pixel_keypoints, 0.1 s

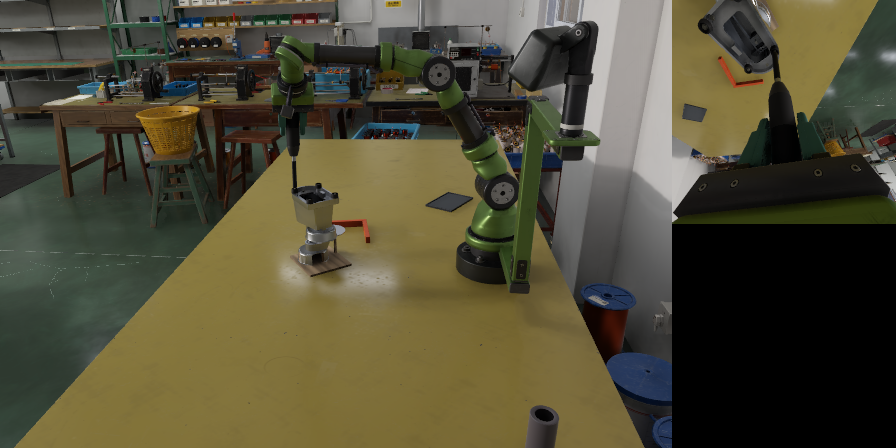R -106 -234 1309, -6 58 81, -99 5 -11, 37. Camera 648, -4 -92 -39

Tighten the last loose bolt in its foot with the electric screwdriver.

R456302502460359500452359503
